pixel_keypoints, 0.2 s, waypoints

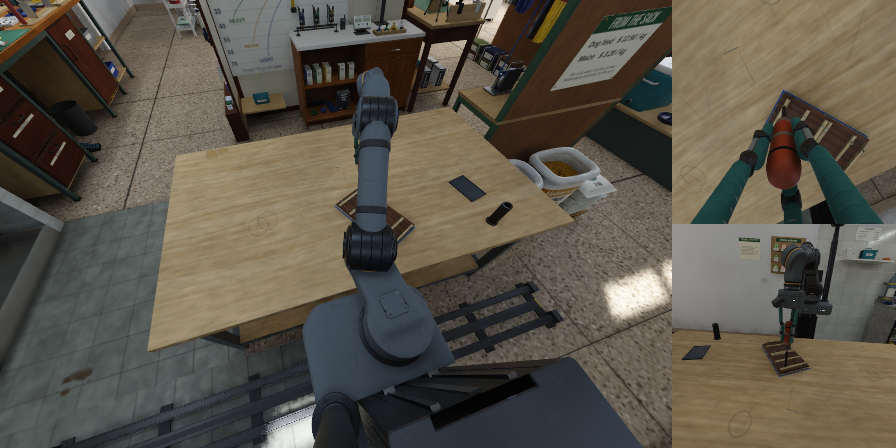R 107 -247 913, 0 56 83, 91 -34 23, 33. Base. Camera 805, 0 -56 -83

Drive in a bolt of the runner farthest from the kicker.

R528370499523409503527407494 B500500500
